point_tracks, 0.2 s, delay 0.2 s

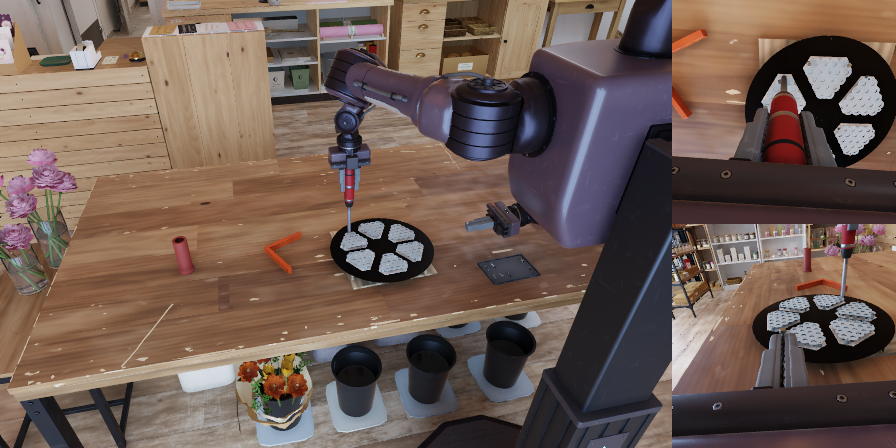R 381 7 1309, -97 22 -8, -19 -56 80, 2. L 38 -110 1336, 1 82 58, 98 -13 15, 29. Base. Camera 1644, -1 -82 -58
0: (509.4, 216.0, 1.318)
1: (471.1, 227.6, 1.300)
2: (467.8, 223.2, 1.318)
10: (348.3, 147.2, 1.267)
11: (356.5, 184.0, 1.340)
12: (339.9, 186.0, 1.333)
base: (0.000, 0.000, 0.000)

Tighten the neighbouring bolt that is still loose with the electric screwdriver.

0: (509.6, 216.0, 1.318)
1: (471.2, 227.5, 1.300)
2: (468.1, 223.4, 1.317)
10: (348.5, 149.8, 1.271)
11: (351.8, 187.0, 1.342)
12: (344.9, 187.7, 1.339)
